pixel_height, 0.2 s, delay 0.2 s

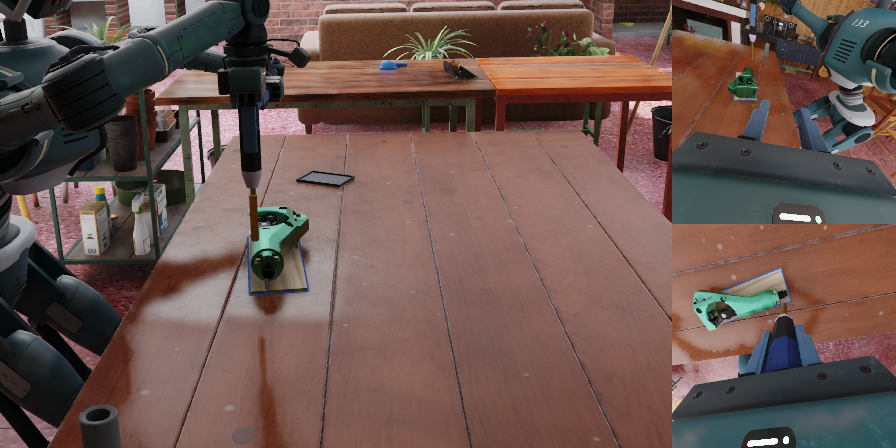R -141 336 1323, 0 100 -1, 2 -1 -100, 32. L -207 393 1891, -20 14 -97, -98 0 20, 40. Base. Camera 591, -1 34 94, 100 2 0

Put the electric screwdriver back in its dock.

R250140256500500499468 L245102198500500500500 B500447501
